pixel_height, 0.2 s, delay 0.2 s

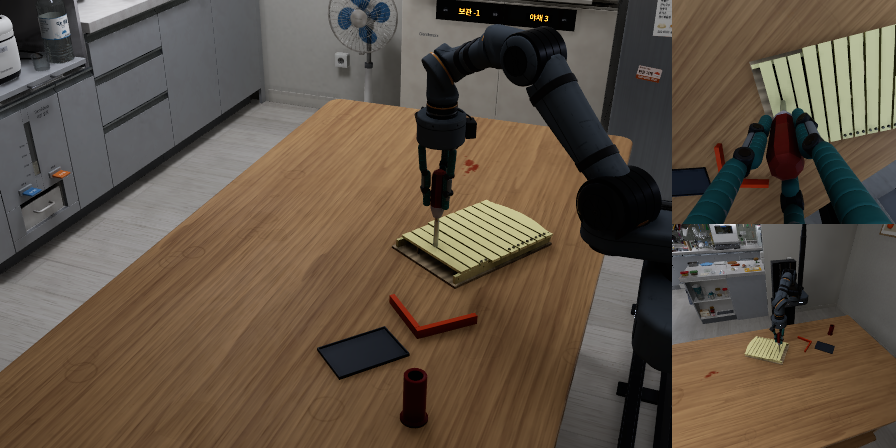R 206 793 1512, 1 100 2, 43 -2 90, 32. Base. Camera 945, -1 49 87, 100 2 0

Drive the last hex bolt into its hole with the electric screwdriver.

R437197154500500500487 B500500500
